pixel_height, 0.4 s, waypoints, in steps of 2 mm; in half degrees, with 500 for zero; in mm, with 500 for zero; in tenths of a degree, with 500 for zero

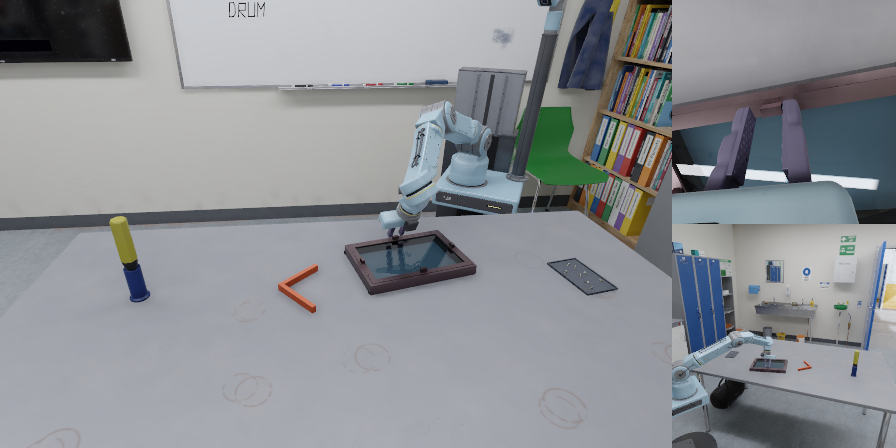R 191 596 1050, -13 90 41, 95 0 30, 26. Base. Camera 1414, 0 48 88, 100 0 0

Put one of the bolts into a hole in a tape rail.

R399223421500500500500
